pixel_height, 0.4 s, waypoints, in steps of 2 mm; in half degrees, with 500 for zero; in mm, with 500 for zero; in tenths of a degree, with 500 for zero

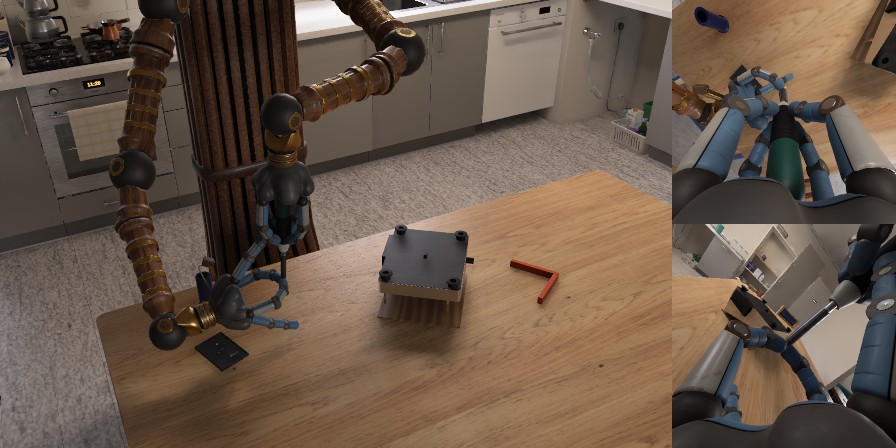R -152 893 1249, 89 -15 42, 43 0 -90, 0, tips 0 -9 163, 136 0 165, 0 7 163, -137 0 165. L -144 761 1241, -7 100 7, 67 0 74, 25, tips 0 22 178, 23 -1 178, -1 -23 178, -22 0 178. Base. Camera 1832, -2 51 86, 100 4 0

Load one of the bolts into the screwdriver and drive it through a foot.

R285278470500500500500t500501498i499500500m501499499r500500500 L282230536495468498486t501479487i466496477m500537474r535500476 B500500500
